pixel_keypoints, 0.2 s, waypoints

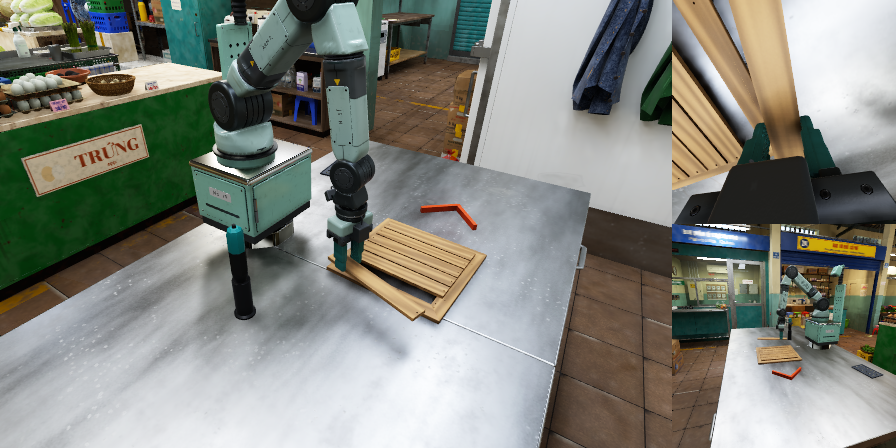R 29 84 923, -2 85 53, -76 33 -56, 38. Camera 649, 2 -85 -53

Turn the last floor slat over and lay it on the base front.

R526479568529535563518548565
